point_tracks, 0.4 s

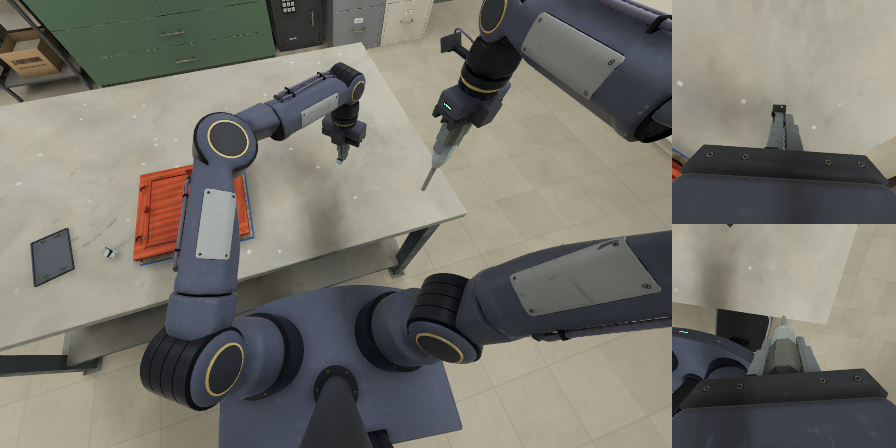R 224 -162 511, -1 46 89, 86 -45 24, 34. L 21 -211 768, 0 46 89, 88 42 -21, 2. Base. Camera 688, 0 -45 -89
0: (477.0, 85.8, 0.404)
1: (436.5, 146.9, 0.504)
2: (457.0, 136.8, 0.517)
10: (343.2, 120.6, 0.661)
11: (345.4, 154.4, 0.766)
12: (338.8, 151.7, 0.771)
base: (0.000, 0.000, 0.000)

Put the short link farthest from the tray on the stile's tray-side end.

0: (477.3, 85.1, 0.403)
1: (443.1, 143.4, 0.507)
2: (451.0, 139.4, 0.512)
10: (321.4, 114.1, 0.616)
11: (326.6, 150.5, 0.721)
12: (320.1, 148.3, 0.725)
